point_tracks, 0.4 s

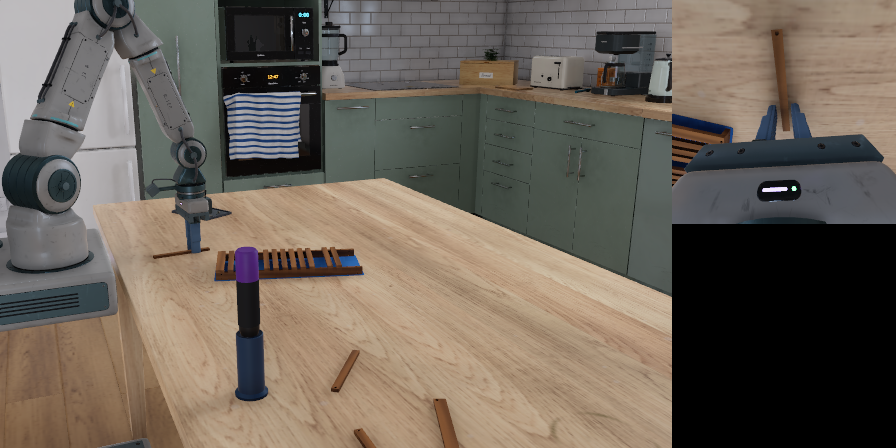R -335 52 1681, 0 96 26, -48 -23 85, 20. Base. Camera 513, 0 -96 -27
0: (190.0, 195.6, 1.649)
1: (195.5, 247.5, 1.664)
2: (190.2, 243.1, 1.698)
base: (0.000, 0.000, 0.000)

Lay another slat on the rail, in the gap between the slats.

0: (189.9, 193.9, 1.648)
1: (194.7, 245.2, 1.668)
2: (190.9, 242.0, 1.692)
